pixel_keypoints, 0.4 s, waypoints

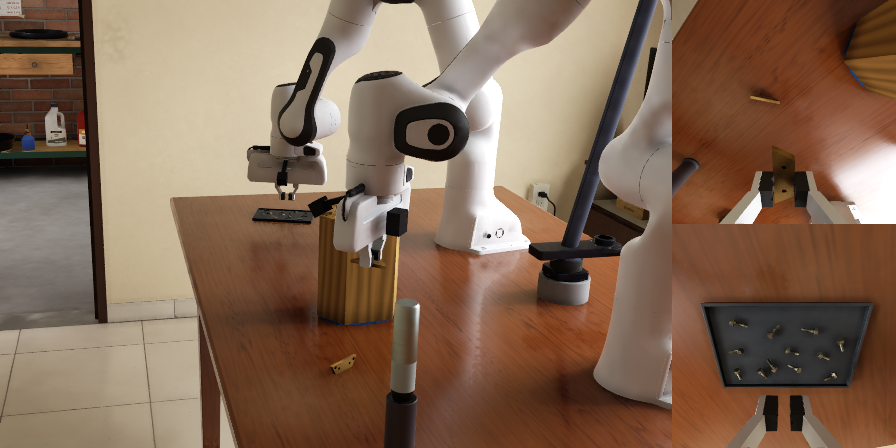R -126 -74 2204, -3 96 29, -100 -5 6, 10. L 55 50 1350, -3 96 29, 46 -24 85, 16. Camera 626, 3 -96 -29

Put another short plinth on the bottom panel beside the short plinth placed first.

R451387500457456500444455500 L512344584512447576506450588
